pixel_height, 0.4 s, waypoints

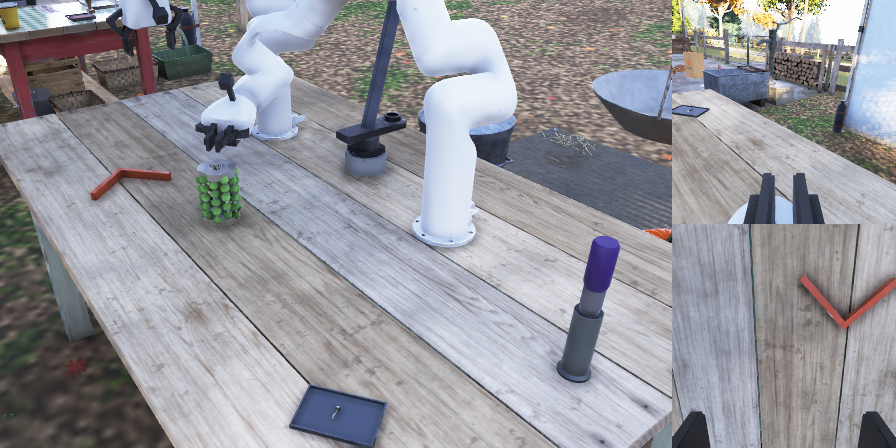R -420 354 1397, 0 100 0, -81 1 -58, 89. L -244 480 1153, -16 7 -99, -99 -7 15, 12. Camera 644, 0 51 86, 100 0 0

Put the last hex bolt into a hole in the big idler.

R150045291 L224145181535466518500
